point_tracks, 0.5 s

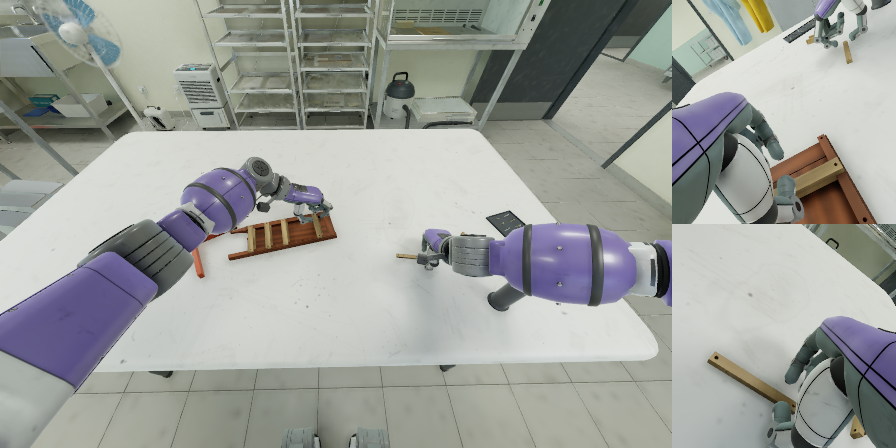R 249 93 628, 1 62 79, 12 -78 61, 11, tips 17 28 107, 17 66 108, 6 43 74, -10 40 66. L -57 -12 674, 19 65 73, -94 33 -5, 10, tips 18 -30 106, 18 -65 108, 6 -43 74, -10 -40 66. Base. Head 0 50. Camera 1308, 0 -64 -77
0: (439.0, 231.1, 0.533)
1: (424.4, 261.1, 0.618)
2: (423.0, 251.4, 0.637)
3: (0.017, 0.028, 0.107)
4: (0.017, 0.066, 0.108)
5: (0.006, 0.043, 0.074)
6: (-0.010, 0.040, 0.066)
10: (304.5, 188.2, 0.586)
11: (311.4, 220.5, 0.673)
12: (320.7, 217.2, 0.675)
13: (0.018, -0.030, 0.106)
14: (0.018, -0.065, 0.108)
15: (0.006, -0.043, 0.074)
16: (-0.010, -0.040, 0.066)
base: (0.000, 0.000, 0.000)
head: (0.000, 0.873)

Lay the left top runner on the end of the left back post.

0: (437.7, 233.9, 0.540)
1: (423.1, 263.3, 0.625)
2: (421.7, 253.5, 0.644)
3: (0.017, 0.028, 0.106)
10: (304.5, 188.2, 0.586)
11: (311.3, 220.5, 0.673)
12: (320.7, 217.2, 0.675)
14: (0.018, -0.064, 0.107)
